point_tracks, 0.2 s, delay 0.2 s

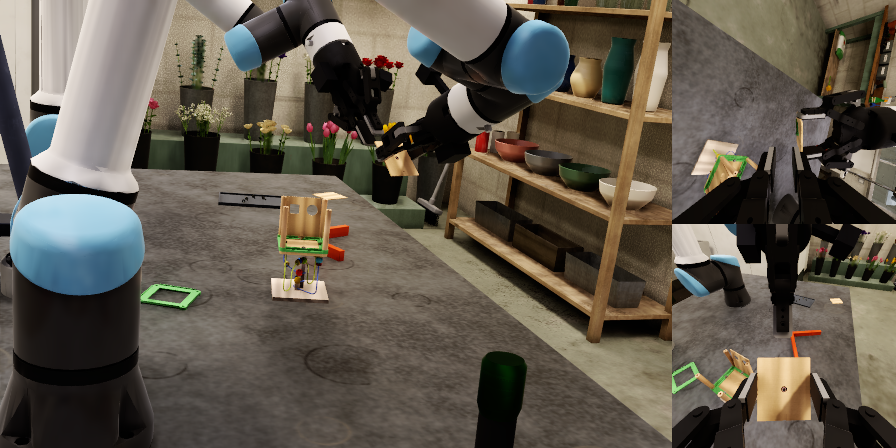R 100 -112 1217, -54 30 78, 80 -8 59, 55. L 52 -155 1275, 37 84 -38, 47 -53 -71, 18. Camera 439, 10 -96 -26
0: (453.0, 117.5, 1.123)
1: (382.1, 150.1, 1.195)
2: (419.3, 148.8, 1.239)
10: (339.2, 67.9, 1.321)
11: (373.5, 118.5, 1.261)
12: (361.5, 133.2, 1.288)

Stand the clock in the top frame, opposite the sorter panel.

0: (453.0, 117.6, 1.123)
1: (383.3, 150.1, 1.196)
2: (418.1, 148.9, 1.237)
10: (341.2, 68.2, 1.317)
11: (376.3, 117.9, 1.256)
12: (364.2, 133.0, 1.283)
